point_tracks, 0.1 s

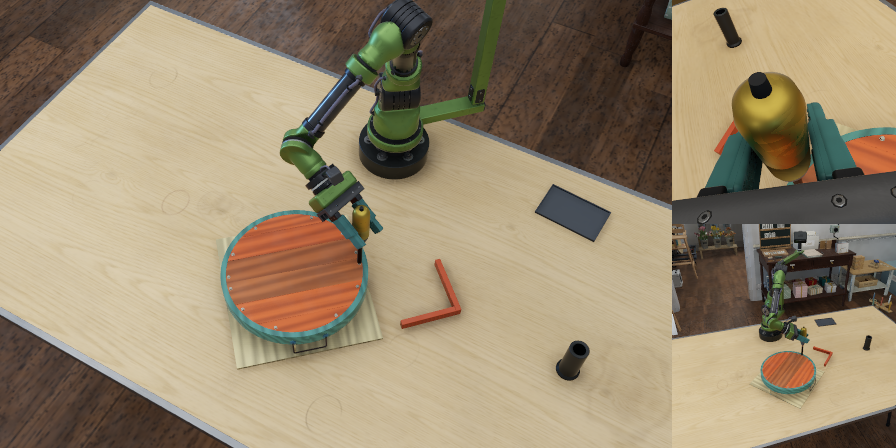R 61 21 1514, 62 78 7, -70 59 -40, 40. Camera 1468, -1 -56 -83
0: (327.8, 185.8, 1.505)
1: (376.3, 224.6, 1.526)
2: (355.5, 242.8, 1.502)

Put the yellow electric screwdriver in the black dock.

0: (327.8, 185.3, 1.504)
1: (369.5, 230.1, 1.517)
2: (362.6, 236.2, 1.508)
